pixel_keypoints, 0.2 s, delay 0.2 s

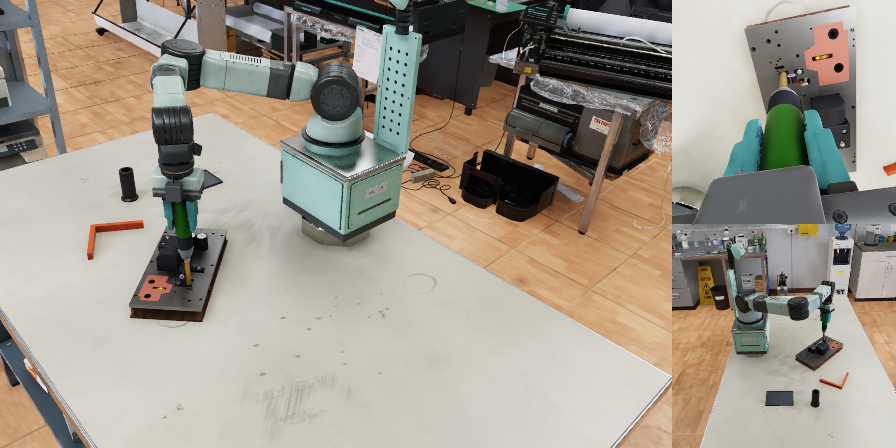R -323 -3 1307, -5 84 55, -100 -6 0, 34. Camera 933, 5 -84 -54

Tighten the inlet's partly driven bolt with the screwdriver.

R342425502358500502336498502
